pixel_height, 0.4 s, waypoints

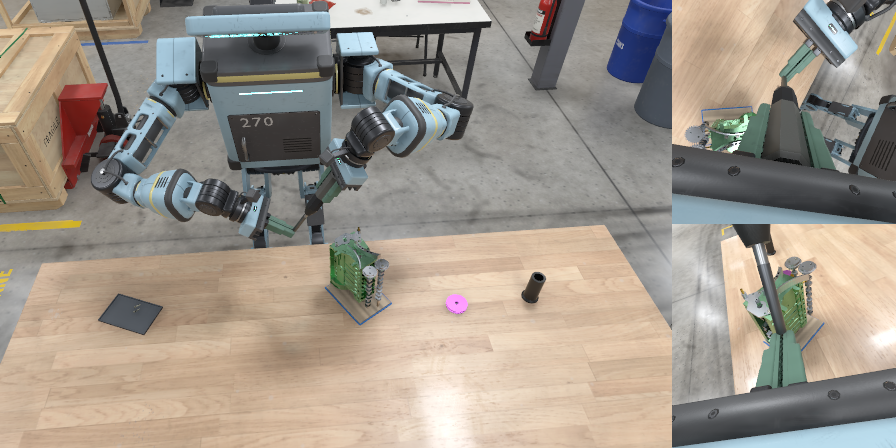R -123 933 873, 86 50 -7, -9 0 -100, 2. L -30 788 864, -49 87 5, -36 -25 90, 31. Base. Camera 1191, 0 72 69, 100 0 0

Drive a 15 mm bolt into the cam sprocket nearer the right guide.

R288230257500500499498 L323191402500500500469 B500500500
